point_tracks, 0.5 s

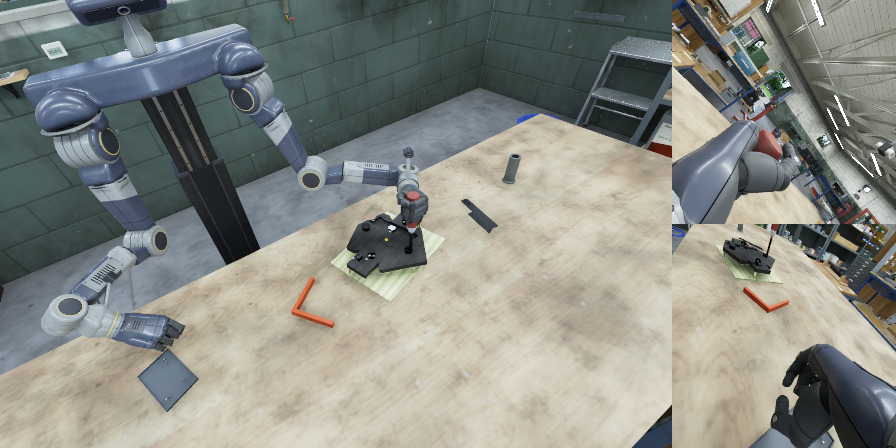R -428 286 843, 16 55 82, 99 -6 -15, 4, tips 17 33 106, 18 61 108, 6 43 74, -10 40 66, -21 39 59. L 160 -32 831, -70 44 -57, -71 -33 62, 0, tips 36 -63 103, 20 -35 71, 6 -34 70, -9 -31 65, -22 -30 62. Base. Camera 829, -12 -72 -68
0: (141.5, 318.4, 0.745)
1: (167.0, 332.7, 0.845)
2: (175.5, 332.6, 0.841)
3: (0.017, 0.033, 0.106)
4: (0.018, 0.061, 0.108)
5: (0.006, 0.043, 0.074)
6: (-0.010, 0.040, 0.066)
7: (-0.021, 0.039, 0.059)
10: (422.6, 192.4, 0.899)
11: (394.1, 209.3, 0.837)
12: (400.6, 211.7, 0.825)
13: (0.036, -0.063, 0.103)
14: (0.020, -0.035, 0.071)
15: (0.006, -0.034, 0.070)
16: (-0.009, -0.031, 0.065)
17: (-0.022, -0.030, 0.062)
base: (0.000, 0.000, 0.000)

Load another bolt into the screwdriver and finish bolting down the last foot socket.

0: (132.5, 351.0, 0.771)
1: (158.0, 358.2, 0.876)
2: (166.6, 356.7, 0.874)
10: (422.2, 194.4, 0.902)
11: (393.7, 210.5, 0.839)
12: (400.3, 213.0, 0.827)
13: (0.034, -0.065, 0.101)
14: (0.021, -0.044, 0.056)
15: (0.005, -0.046, 0.059)
16: (-0.011, -0.044, 0.054)
17: (-0.021, -0.039, 0.047)
